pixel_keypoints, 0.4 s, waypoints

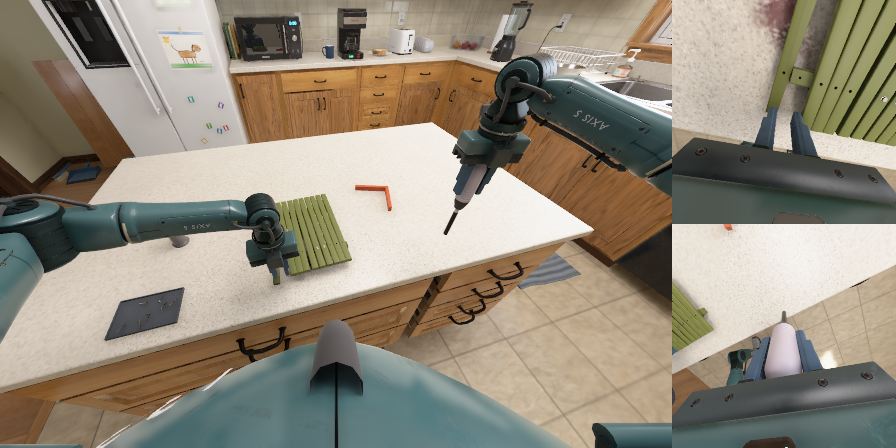R 293 -79 497, 0 70 71, 100 -2 2, 33. L -146 125 591, 1 71 70, 95 -21 21, 20. Base. Head 0 45. Camera 548, 0 -71 -71

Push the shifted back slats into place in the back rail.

R657365497626445498635445497 L424522465445565470424571471 B500500500 E499500
